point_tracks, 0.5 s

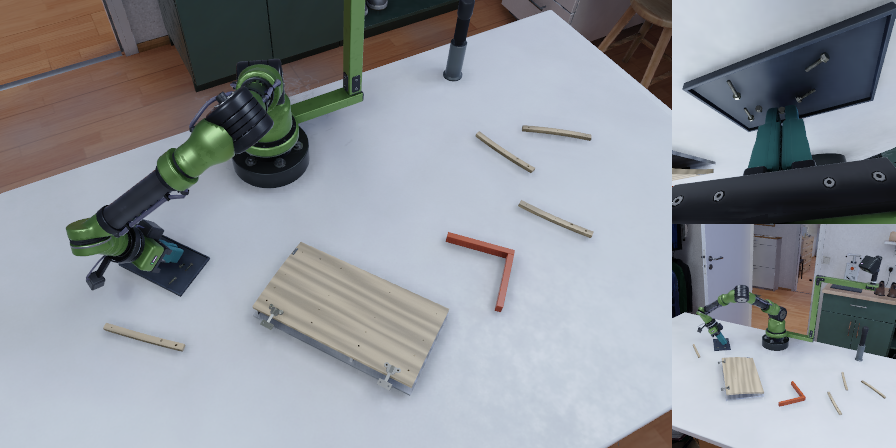R -314 55 1124, 33 17 93, -78 -51 37, 6. Camera 967, 0 -59 -81
0: (130.0, 243.6, 1.012)
1: (175.9, 255.5, 1.119)
2: (166.7, 248.3, 1.128)

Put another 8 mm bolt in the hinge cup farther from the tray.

0: (134.9, 247.8, 1.004)
1: (173.5, 253.6, 1.118)
2: (164.6, 250.1, 1.123)
